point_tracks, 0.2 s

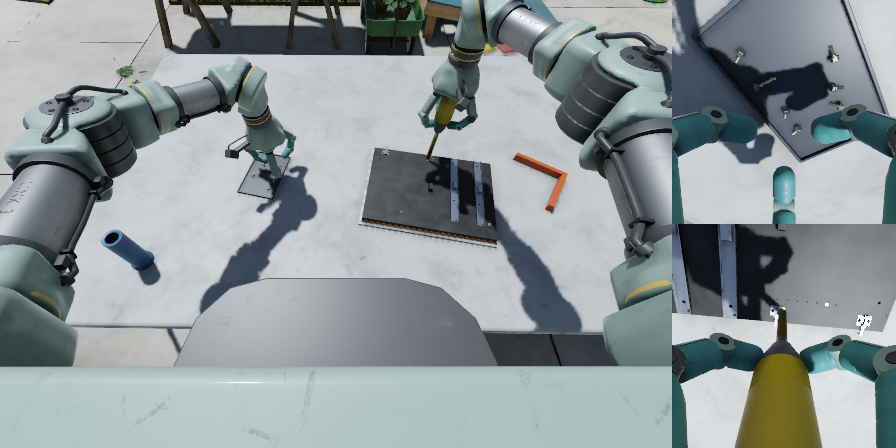R 246 -238 695, -1 53 85, -81 -49 31, 28, tips 0 -25 132, 18 10 132, -17 10 132. L -156 -157 767, 8 46 89, -96 -21 19, 43, tips 0 30 133, 26 -15 133, -26 -15 133. Base. Head 0 59. Camera 1368, 0 -52 -86
0: (456.6, 73.9, 0.593)
1: (447.9, 126.6, 0.688)
2: (429.4, 118.8, 0.702)
3: (0.000, -0.025, 0.132)
4: (0.018, 0.010, 0.132)
5: (-0.017, 0.010, 0.132)
10: (262.0, 128.9, 0.661)
11: (264.6, 160.8, 0.773)
12: (286.8, 165.0, 0.761)
13: (0.000, 0.030, 0.133)
14: (0.026, -0.015, 0.133)
15: (-0.026, -0.015, 0.133)
base: (0.000, 0.000, 0.000)
head: (0.000, 1.021)

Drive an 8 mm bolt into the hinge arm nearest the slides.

0: (455.8, 73.8, 0.594)
1: (445.2, 124.0, 0.692)
2: (431.2, 121.1, 0.698)
3: (0.001, -0.004, 0.116)
4: (-0.008, -0.008, 0.107)
5: (0.004, -0.003, 0.114)
10: (261.9, 128.9, 0.661)
11: (264.5, 160.8, 0.773)
12: (286.8, 165.0, 0.761)
